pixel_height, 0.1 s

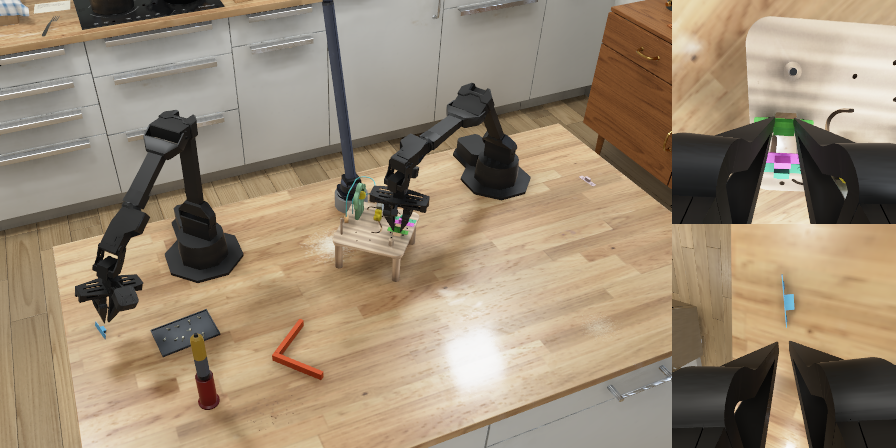R -567 1240 1190, -22 96 -18, 77 29 57, 9. L 146 1186 1462, 0 100 2, -94 0 34, 17. Camera 1310, -1 63 78, 100 1 0

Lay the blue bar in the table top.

R103320059501499501500 L397226125500500500495
